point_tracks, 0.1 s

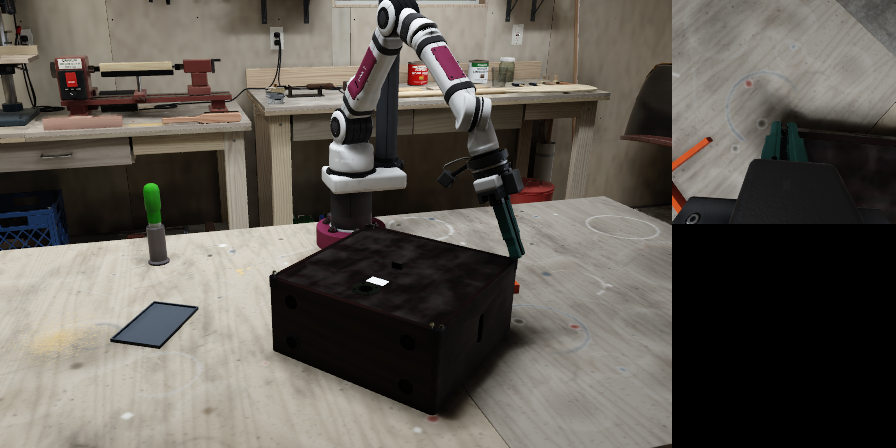R 309 45 1033, 33 94 10, -58 28 -77, 6. Camera 553, 0 -94 -34
0: (494.2, 183.0, 1.021)
1: (517.9, 246.9, 1.043)
2: (512.6, 251.7, 1.023)

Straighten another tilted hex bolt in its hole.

0: (494.1, 183.4, 1.022)
1: (517.6, 247.3, 1.044)
2: (512.5, 252.0, 1.024)
